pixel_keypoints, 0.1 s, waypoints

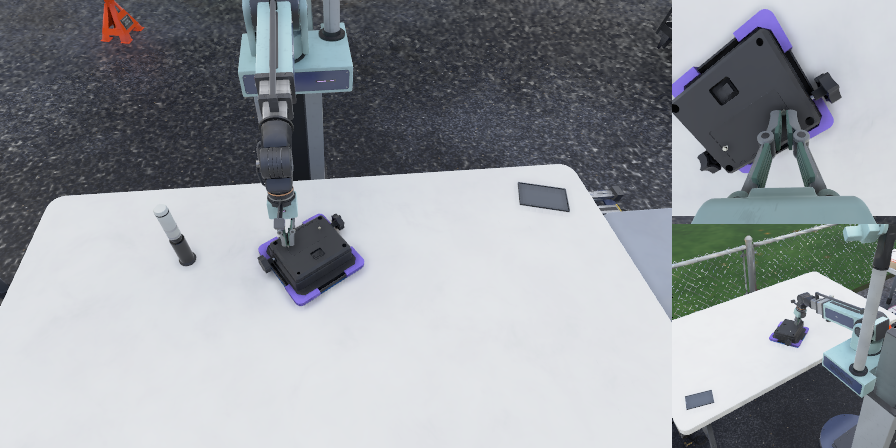R -128 40 1049, 4 80 60, -100 8 -4, 6. Base. Camera 949, 0 -61 -79

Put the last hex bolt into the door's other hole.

R446465499457521500444522499
